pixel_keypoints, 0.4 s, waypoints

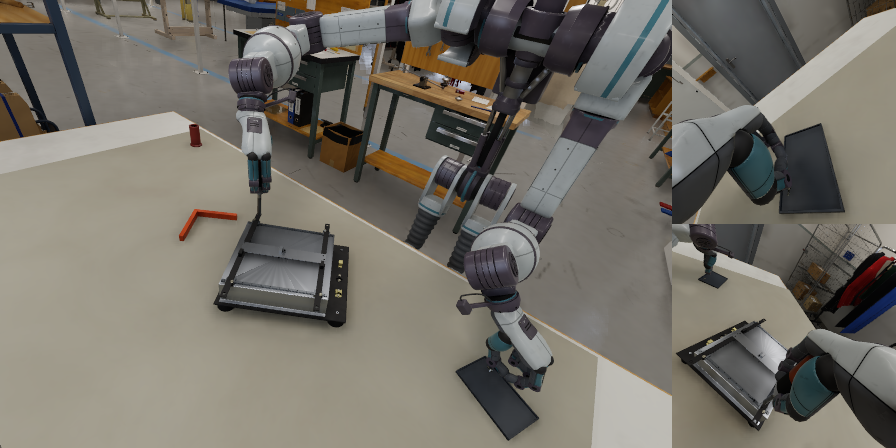R -194 -106 810, -14 77 62, 15 64 -76, 22, tips 22 35 153, 34 76 154, 9 78 154. L 366 328 684, -5 82 56, -71 -43 56, 0, tips 24 -50 133, 28 -65 135, 9 -55 81. Base. Camera 652, 15 -78 -60

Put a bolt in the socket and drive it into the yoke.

R452377443449441441450450455t503526492i498490497m500487495 L675657502663711491672721484t501498499i500502499m500500500 B500500500
